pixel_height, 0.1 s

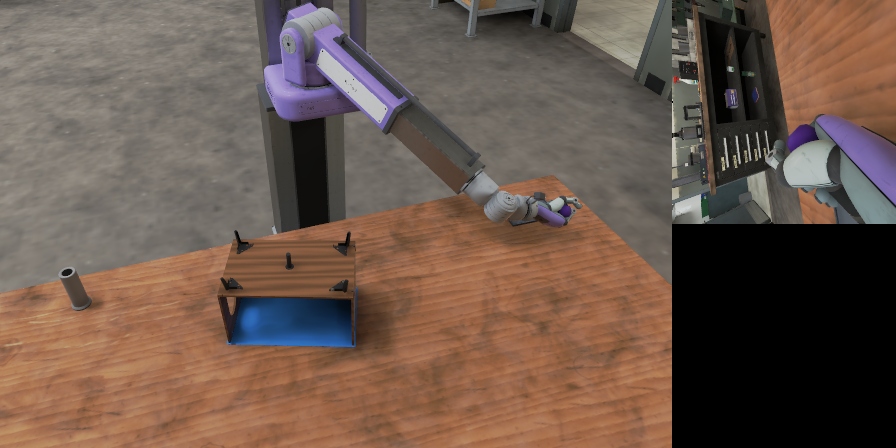R 616 932 1202, 75 -19 63, 54 73 -42, 0, tips 36 65 102, 19 31 74, 6 29 74, -8 26 69, -20 27 69. Base. Camera 1031, -2 64 77, 100 3 0

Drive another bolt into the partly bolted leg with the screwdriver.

R572198099500501501500t498504498i500499490m499500499r499503484l503500483
